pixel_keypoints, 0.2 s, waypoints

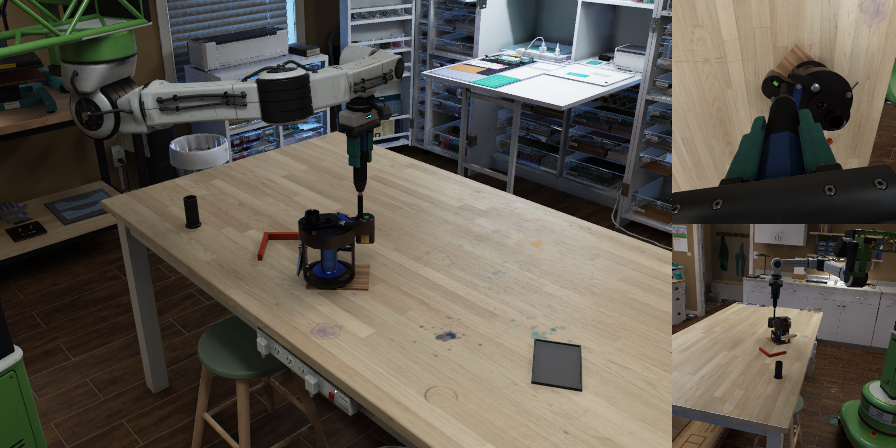R 57 -153 1617, 2 90 44, -67 34 -66, 32. Base. Camera 896, -2 -90 -44

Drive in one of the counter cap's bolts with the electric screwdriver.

R523328500526400494520403507 B500500500
